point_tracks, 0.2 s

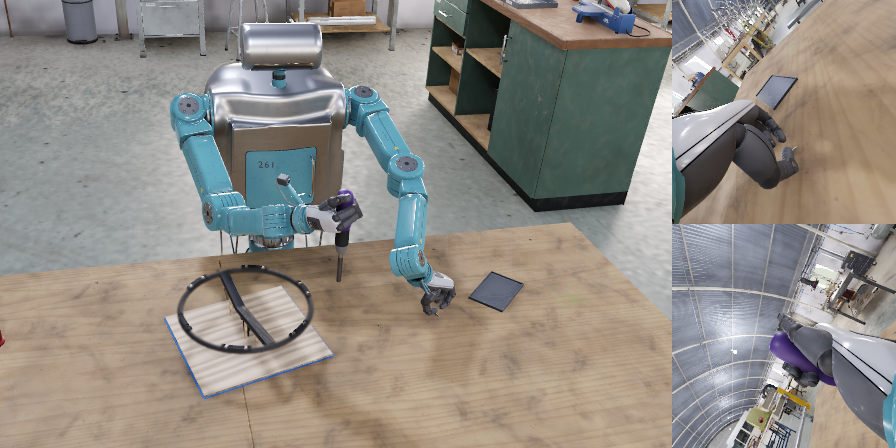R 67 -49 1410, 91 -41 0, 21 48 -85, 0, tips 67 95 78, 21 31 75, 5 28 63. L 254 219 1742, -1 83 55, -79 33 -52, 3, tips 18 -34 107, 18 -61 108, 7 -43 74. Base. Camera 1093, 5 -85 -52
0: (314.3, 223.2, 1.410)
1: (366.8, 196.8, 1.418)
2: (369.3, 201.2, 1.401)
3: (0.067, 0.095, 0.078)
4: (0.021, 0.031, 0.075)
5: (0.005, 0.028, 0.063)
10: (440.4, 272.1, 1.676)
11: (432.6, 311.9, 1.736)
12: (439.2, 308.2, 1.749)
13: (0.018, -0.034, 0.107)
14: (0.018, -0.061, 0.108)
15: (0.007, -0.043, 0.074)
base: (0.000, 0.000, 0.000)

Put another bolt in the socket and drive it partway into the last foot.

0: (314.3, 222.6, 1.409)
1: (366.9, 196.4, 1.418)
2: (369.4, 200.8, 1.401)
3: (0.064, 0.095, 0.080)
4: (0.022, 0.031, 0.066)
5: (0.006, 0.033, 0.057)
10: (440.4, 276.8, 1.680)
11: (433.1, 316.5, 1.740)
12: (439.7, 312.7, 1.752)
15: (0.007, -0.044, 0.074)
